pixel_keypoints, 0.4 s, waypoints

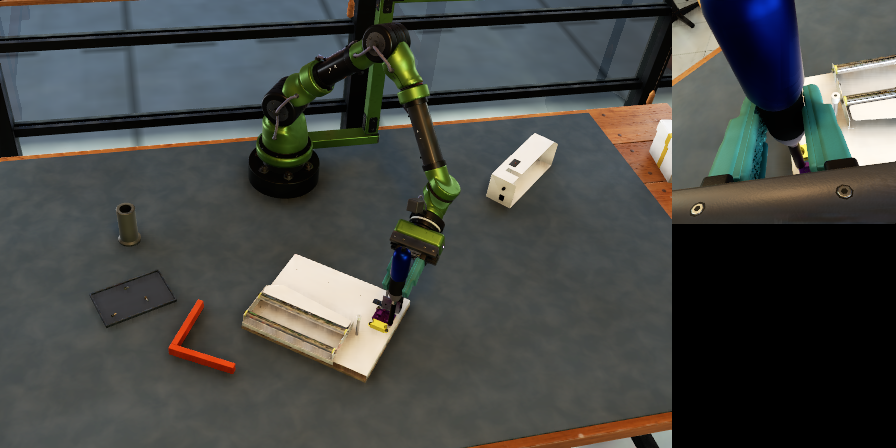R 116 116 1522, -43 84 -33, -89 -35 28, 30. Camera 1243, 7 -73 -68

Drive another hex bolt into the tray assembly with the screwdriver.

R585512499570597501551585499
